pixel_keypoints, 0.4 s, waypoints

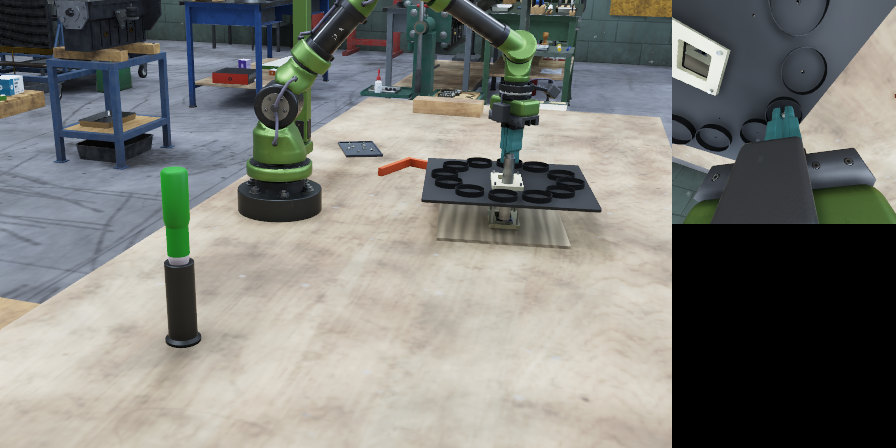R 357 -137 1614, -1 94 33, -52 -29 80, 5. Camera 504, 1 -94 -33

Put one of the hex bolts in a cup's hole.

R677311500678401496665395503
